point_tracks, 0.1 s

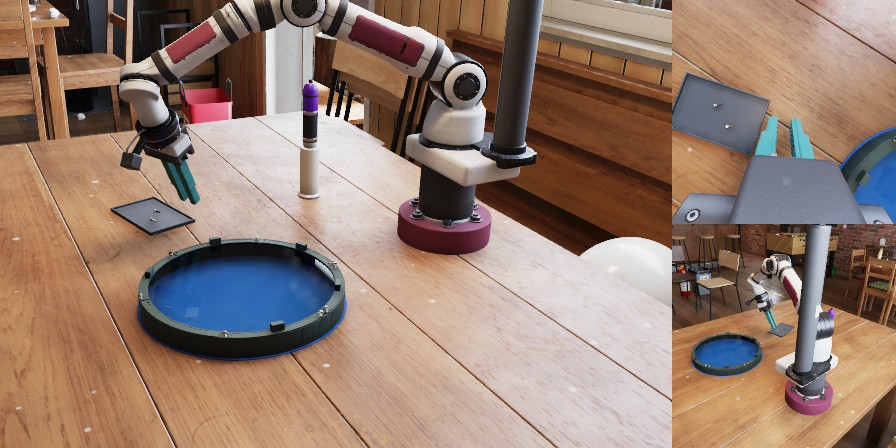R -263 -52 1344, 17 68 71, 84 28 -47, 14. Camera 585, 3 -91 -41
0: (165.2, 143.1, 1.259)
1: (180.6, 191.4, 1.352)
2: (194.8, 196.4, 1.336)

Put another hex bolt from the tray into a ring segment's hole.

0: (159.1, 136.2, 1.285)
1: (175.4, 187.2, 1.373)
2: (185.7, 194.0, 1.352)
